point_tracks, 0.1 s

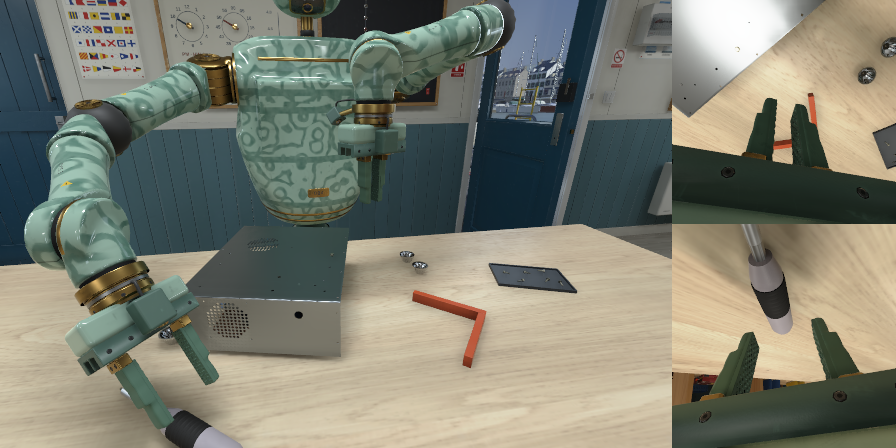R -167 187 348, 53 85 2, 42 -29 86, 52. L 62 -51 558, 1 94 35, 83 -20 52, 16. Base. Camera 364, -1 -94 -35
0: (125.6, 300.6, 0.346)
1: (155.0, 418.1, 0.318)
2: (209.5, 369.4, 0.379)
10: (372.1, 123.3, 0.516)
11: (377.6, 192.6, 0.567)
12: (362.1, 195.7, 0.549)
base: (0.000, 0.000, 0.000)

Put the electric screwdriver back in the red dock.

0: (121.7, 314.0, 0.346)
1: (150.6, 432.9, 0.317)
2: (207.3, 381.2, 0.377)
10: (372.1, 123.3, 0.516)
11: (377.6, 192.6, 0.567)
12: (362.2, 195.7, 0.549)
